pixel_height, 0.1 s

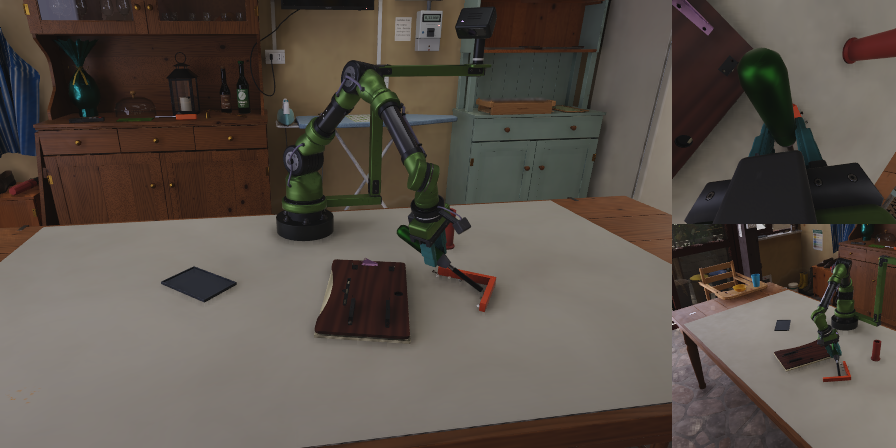R 225 439 937, 24 92 31, 61 -39 69, 32. Camera 507, 0 36 93, 100 0 0

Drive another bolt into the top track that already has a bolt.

R435253069500500501490
